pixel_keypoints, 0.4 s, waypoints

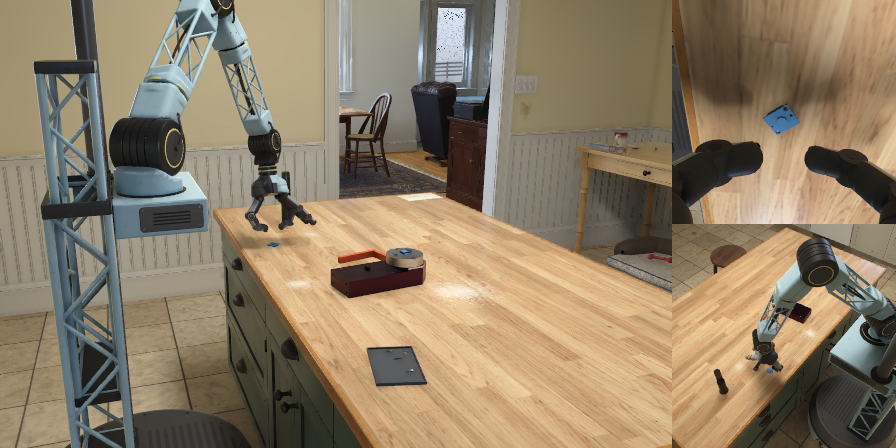R -199 18 1996, 9 99 12, 91 -13 38, 33, tips 0 -29 157, 30 125 157, 0 27 160, -30 125 157. Camera 1362, 0 -96 -26

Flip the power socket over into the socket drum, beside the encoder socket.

R435456512429513508445511497t500500500i500500500m500500500r500500500
